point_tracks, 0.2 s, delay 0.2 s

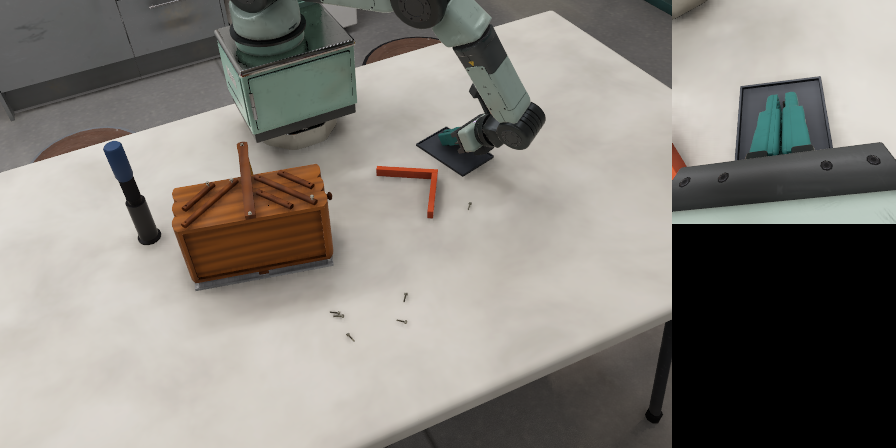R 251 -195 1444, -49 -1 87, 75 -51 42, 6. Camera 920, -8 -71 -70
0: (483.4, 130.3, 1.340)
1: (442.5, 139.1, 1.439)
2: (450.4, 133.9, 1.450)

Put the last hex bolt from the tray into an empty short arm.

0: (476.5, 121.2, 1.295)
1: (441.8, 132.9, 1.404)
2: (448.9, 129.4, 1.410)
